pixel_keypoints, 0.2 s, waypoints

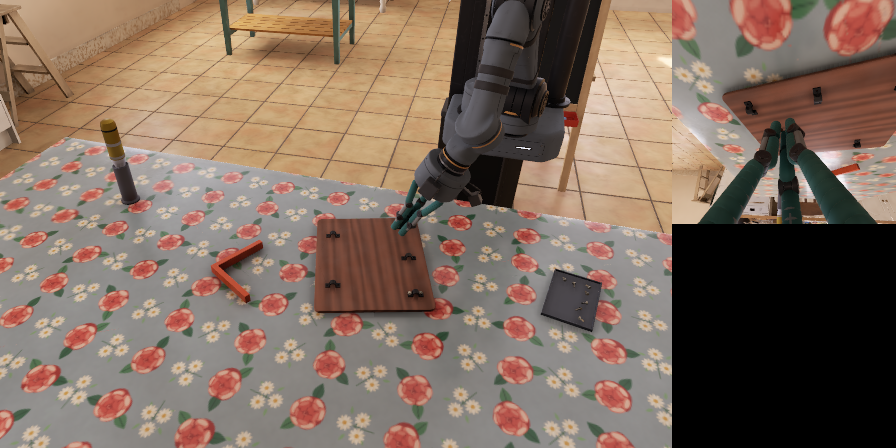R 147 6 1165, -42 63 65, 40 78 -49, 9. Base. Camera 766, -1 -80 -60

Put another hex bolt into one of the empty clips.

R596452501561497497567508504 B500500500
